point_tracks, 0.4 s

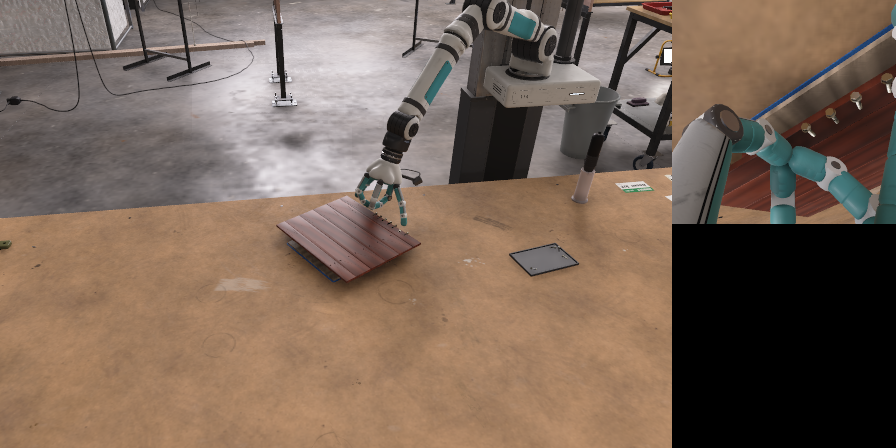R 103 -44 1529, -32 90 30, -72 -2 -70, 2, tips 0 -5 131, 100 -32 139, 7 9 132, -7 8 132, -99 -33 139. Base. Camera 864, 0 -83 -56
0: (385.3, 169.0, 1.494)
1: (373.4, 207.9, 1.537)
2: (368.3, 207.5, 1.522)
3: (0.000, -0.005, 0.131)
4: (0.100, -0.032, 0.139)
5: (0.007, 0.009, 0.132)
6: (-0.007, 0.008, 0.132)
7: (-0.099, -0.033, 0.139)
base: (0.000, 0.000, 0.000)

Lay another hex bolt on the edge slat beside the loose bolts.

0: (385.2, 172.5, 1.502)
1: (373.2, 211.1, 1.544)
2: (368.6, 210.8, 1.530)
3: (0.000, -0.004, 0.130)
4: (0.099, -0.032, 0.139)
5: (0.004, 0.008, 0.130)
6: (-0.004, 0.008, 0.130)
7: (-0.099, -0.033, 0.140)
